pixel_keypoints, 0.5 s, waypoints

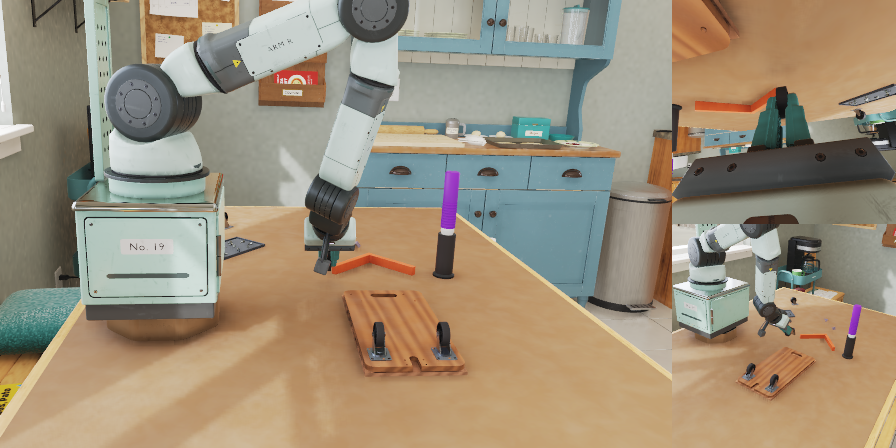R -16 68 1230, -4 51 86, -100 0 -4, 11. Camera 453, 4 -96 -26

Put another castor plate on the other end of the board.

R517449519525538458515539460
